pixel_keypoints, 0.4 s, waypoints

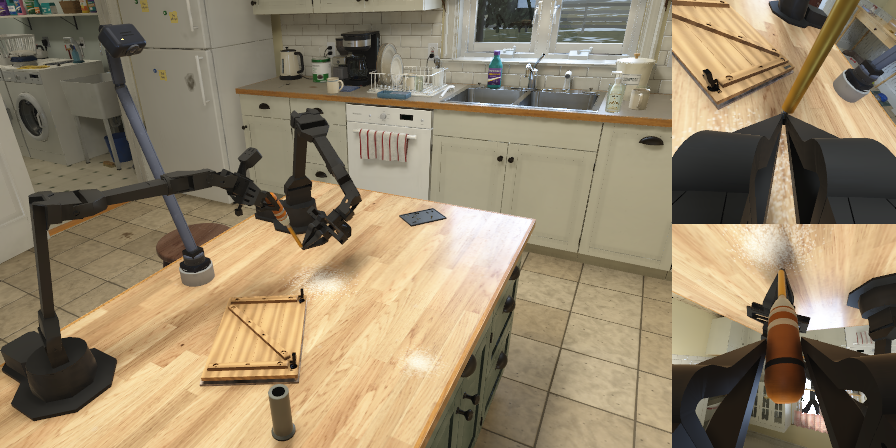R -168 -51 1294, 69 30 66, -61 -25 75, 31. L -89 66 1398, -70 71 -9, -64 -56 53, 2. Camera 784, -5 -90 -44

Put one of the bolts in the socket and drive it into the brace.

R400447499442474501433468497 L497489500467530498470535502
